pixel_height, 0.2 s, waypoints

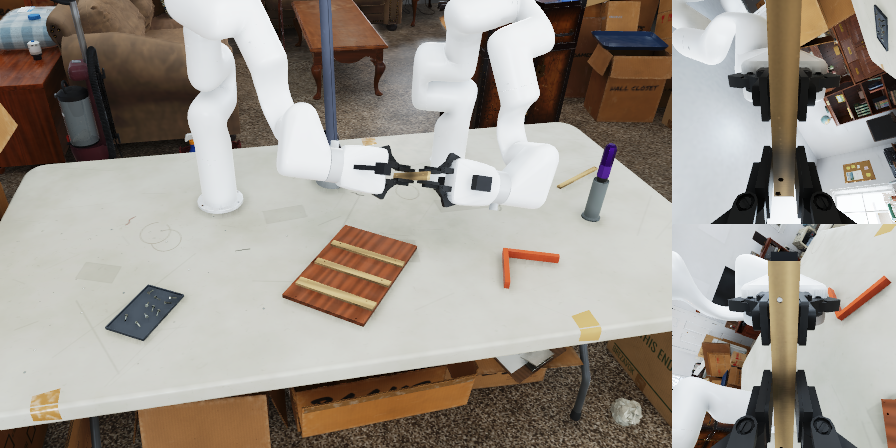R 148 637 1131, 95 25 18, -12 84 -53, 17. L 206 624 1097, -95 -26 -18, -13 84 -53, 17. Camera 861, 0 56 83, 100 0 0

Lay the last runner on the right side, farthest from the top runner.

R401174224500500500483 L430177237500500500517
